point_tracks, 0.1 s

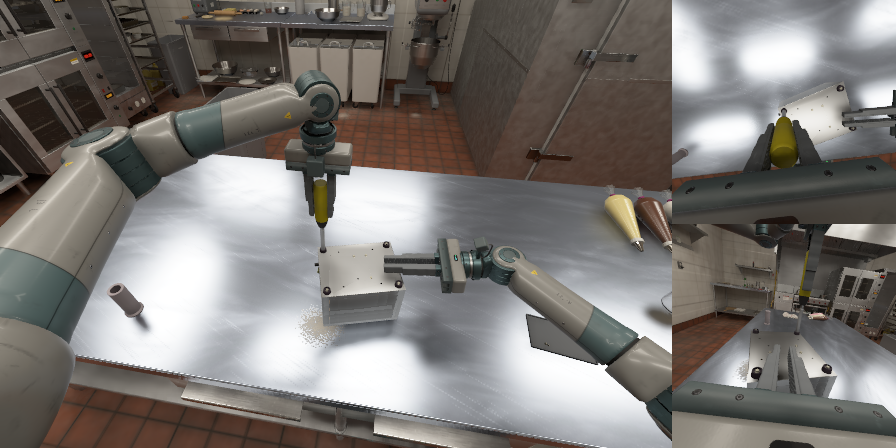R 130 98 709, -97 2 23, 15 -68 72, 15. L -34 -33 677, 0 72 69, 99 10 -10, 32. Camera 740, 0 -72 -69
0: (439.5, 263.6, 0.682)
1: (387.7, 268.7, 0.697)
2: (388.1, 257.5, 0.722)
10: (318.6, 165.0, 0.593)
11: (331.4, 210.1, 0.674)
12: (309.6, 207.9, 0.679)

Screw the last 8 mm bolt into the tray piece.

10: (318.9, 167.7, 0.597)
11: (329.7, 212.2, 0.678)
12: (311.9, 210.3, 0.683)
